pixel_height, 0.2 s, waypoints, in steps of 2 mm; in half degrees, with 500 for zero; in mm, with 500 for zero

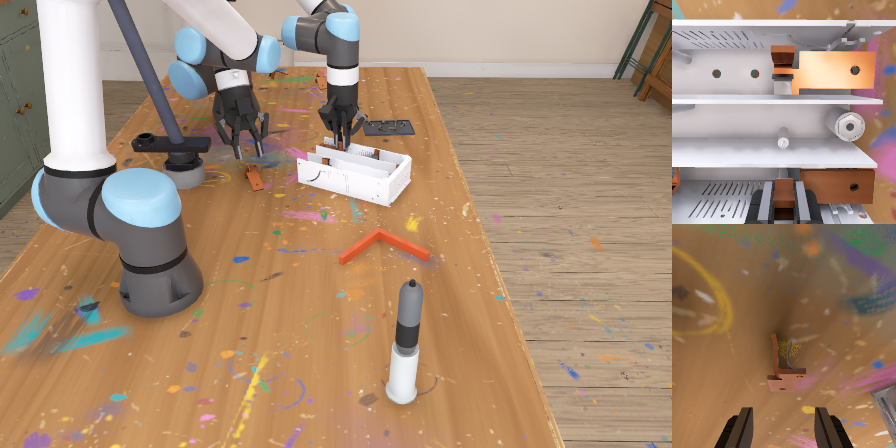R -213 593 1191, 20 89 -41, 89 0 46, 42. L 17 589 1248, 0 100 -1, -89 0 46, 12. Camera 1437, 0 56 83, 100 0 0

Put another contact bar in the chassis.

L341138423500500500488
